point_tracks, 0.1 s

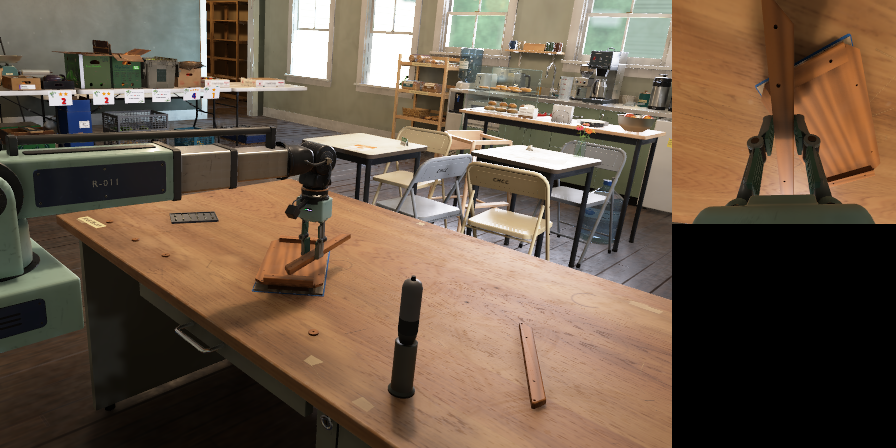R -57 65 1357, -5 95 31, -89 -19 43, 24. Base. Camera 578, 6 -95 -31
0: (313.4, 202.0, 1.320)
1: (319.3, 251.6, 1.348)
2: (303.4, 247.8, 1.366)
base: (0.000, 0.000, 0.000)

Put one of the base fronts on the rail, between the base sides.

0: (291.1, 201.1, 1.355)
1: (293.4, 248.1, 1.390)
2: (285.8, 246.9, 1.395)
